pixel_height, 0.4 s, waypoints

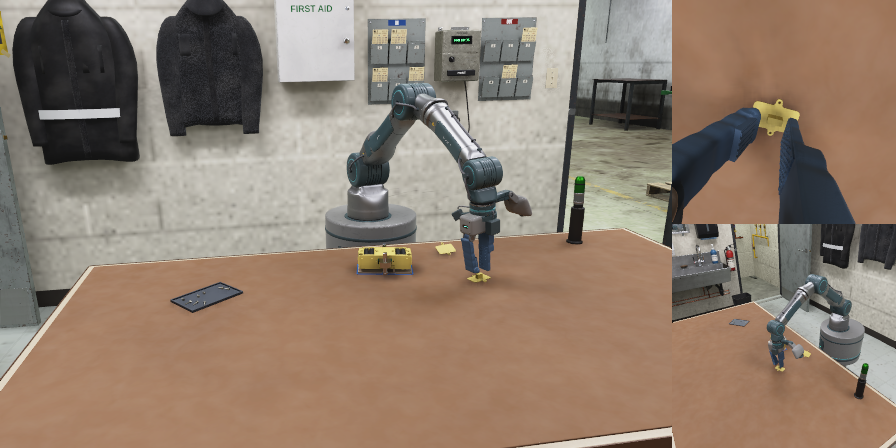R 373 513 1335, 8 100 5, 85 -9 52, 27. Base. Camera 550, -1 28 96, 100 2 0

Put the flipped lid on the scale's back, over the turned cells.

R481272014501500499500 B500500500
